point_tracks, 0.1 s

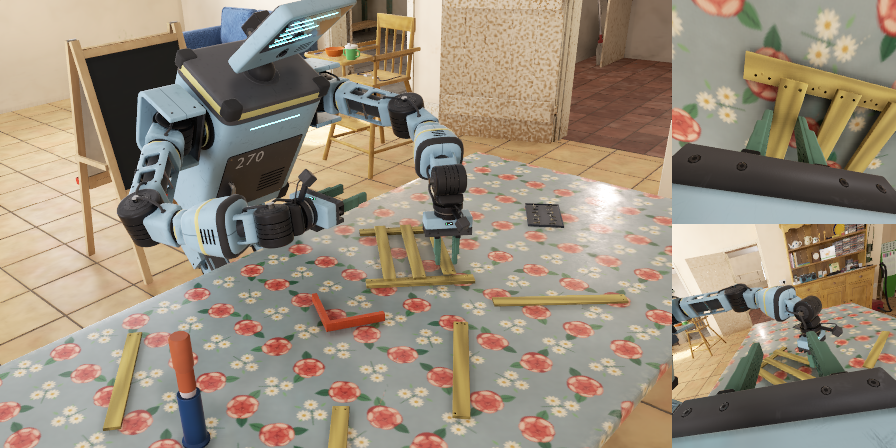R 29 -64 1399, 71 -32 62, 70 28 -66, 58. L 269 85 1614, 4 90 43, -100 5 -1, 30. Base. Camera 810, -4 -90 -43
0: (306.8, 210.6, 1.325)
1: (335.6, 188.4, 1.425)
2: (362.0, 197.6, 1.374)
10: (446.6, 213.2, 1.562)
11: (434.9, 258.3, 1.613)
12: (455.2, 257.2, 1.614)
base: (0.000, 0.000, 0.000)

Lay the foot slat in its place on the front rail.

0: (306.8, 210.6, 1.325)
1: (335.6, 188.4, 1.425)
2: (361.9, 197.5, 1.374)
10: (446.8, 213.4, 1.561)
11: (441.2, 258.2, 1.613)
12: (449.6, 257.7, 1.613)
